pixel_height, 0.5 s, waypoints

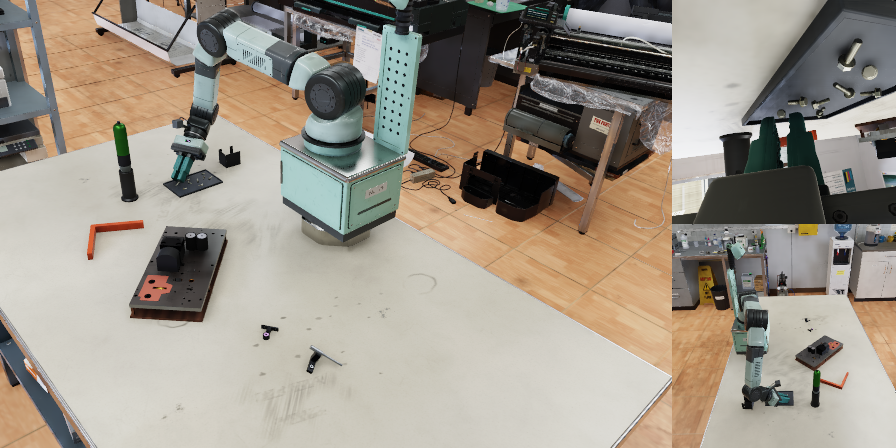R -423 908 1624, -26 64 -72, 94 0 -34, 11. Camera 933, 3 54 84, 100 -5 0

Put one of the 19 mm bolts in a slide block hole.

R178177021
